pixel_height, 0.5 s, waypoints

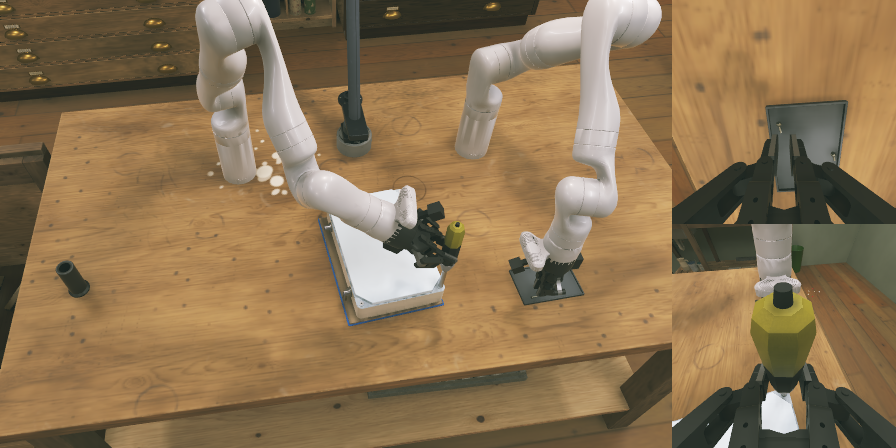R 219 924 652, 82 57 -2, -3 0 -100, 32. L 465 1084 665, 3 100 0, -11 0 99, 13. Camera 1131, 0 79 61, 100 0 0

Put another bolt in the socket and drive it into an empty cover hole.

R443250202501500500468 L542283053500500500499
